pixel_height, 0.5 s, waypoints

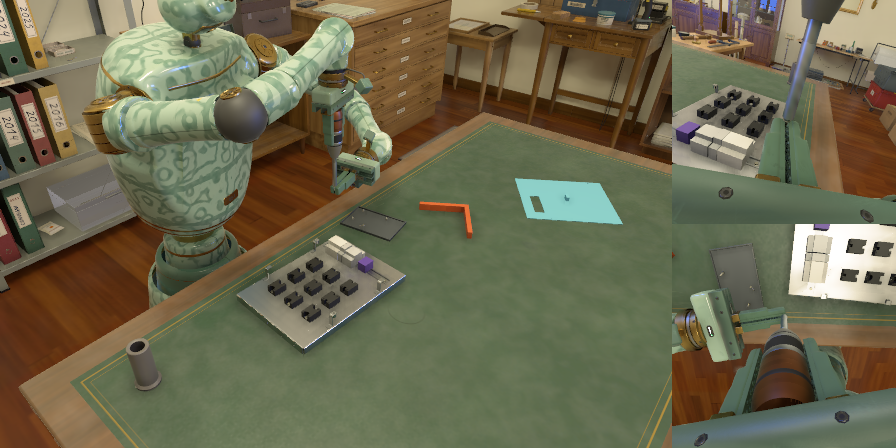R -7 496 1072, 1 100 -1, -45 0 -89, 38. L -2 637 1079, -52 9 -85, -85 0 53, 2. Base. Camera 775, 0 57 82, 100 1 0

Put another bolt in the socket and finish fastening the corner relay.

R333135279500565500490 L337186140509500495498
